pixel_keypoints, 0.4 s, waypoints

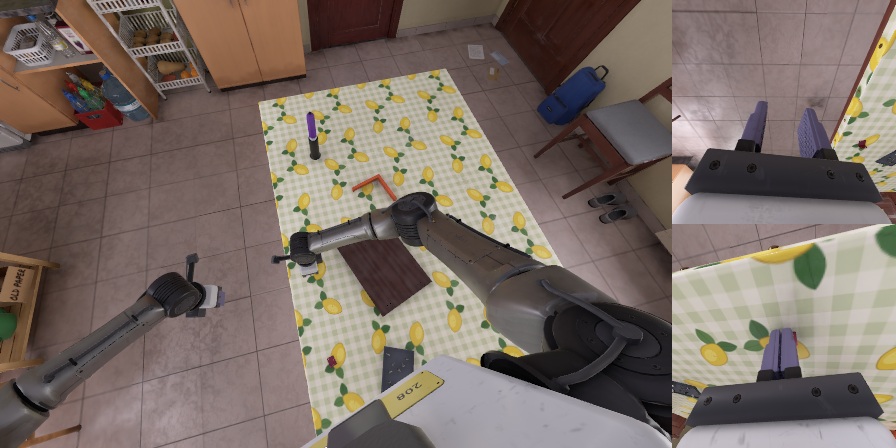R -90 154 848, 4 50 87, -24 -84 49, 1. L -352 215 684, 0 36 93, 100 -6 2, 40. Base. Camera 873, 0 -36 -93

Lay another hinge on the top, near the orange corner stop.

R469544493474566497473562491 B499500500
